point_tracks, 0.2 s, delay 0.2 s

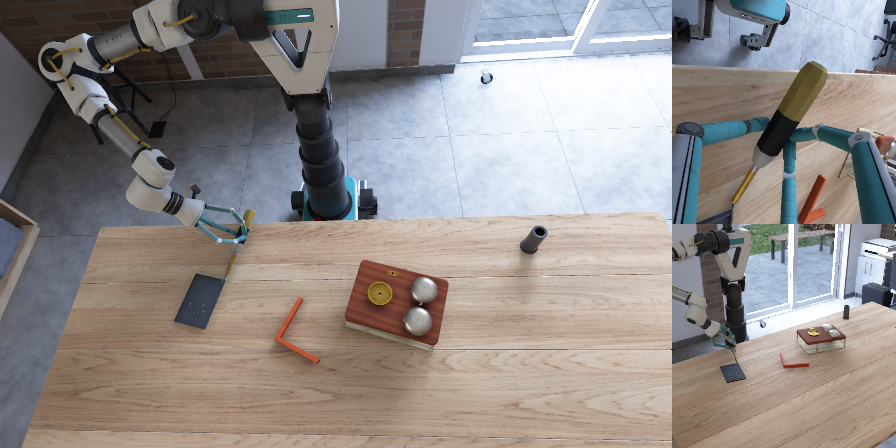R -280 34 1171, 72 41 56, 60 3 -80, 18, tips 0 -25 198, 3 10 195, -4 10 195. Base. Camera 1808, -9 -49 -86
0: (205.2, 217.7, 1.104)
1: (239.0, 234.0, 1.186)
2: (244.2, 234.6, 1.156)
3: (0.000, -0.025, 0.198)
4: (0.003, 0.010, 0.195)
5: (-0.004, 0.010, 0.195)
base: (0.000, 0.000, 0.000)

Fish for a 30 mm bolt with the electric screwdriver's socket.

0: (204.0, 219.7, 1.099)
1: (237.9, 235.7, 1.183)
2: (243.5, 236.5, 1.151)
3: (0.000, 0.009, 0.186)
4: (-0.018, -0.010, 0.182)
5: (0.017, -0.010, 0.183)
